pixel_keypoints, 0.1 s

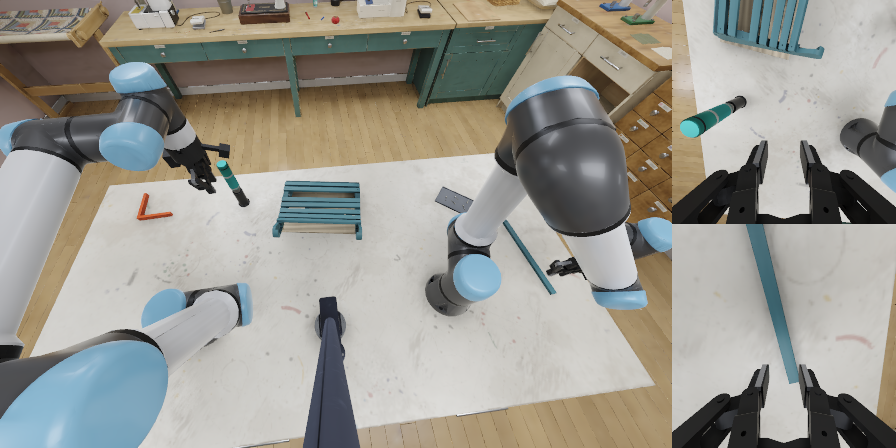R 751 160 788, 0 49 87, 100 1 -1, 34. L -359 -120 666, 0 50 87, 21 85 -49, 36. Camera 847, 0 -50 -87

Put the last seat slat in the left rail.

R753559508714579503728574510 L350387500373447500374424500
